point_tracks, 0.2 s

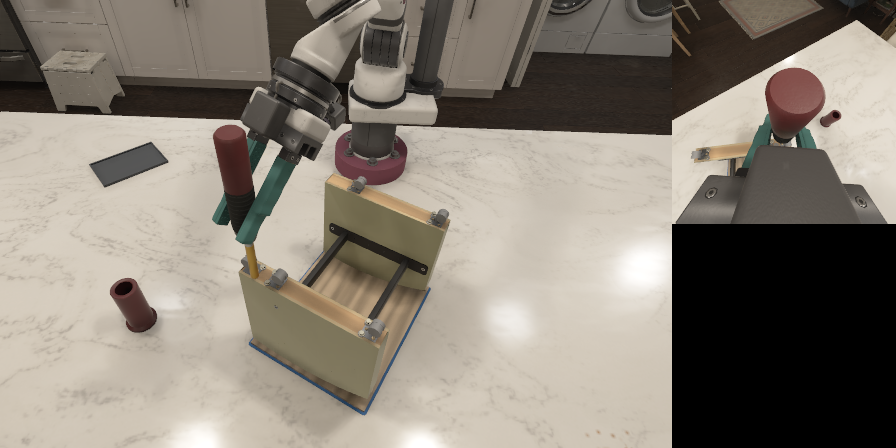R -108 -1 439, -47 86 18, -74 -50 44, 29. Camera 610, 4 -69 -72
0: (285.4, 120.5, 0.418)
1: (249.7, 233.7, 0.428)
2: (220.5, 210.7, 0.450)

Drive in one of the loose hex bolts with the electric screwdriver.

0: (284.9, 123.4, 0.420)
1: (240.0, 228.8, 0.436)
2: (228.2, 219.4, 0.445)
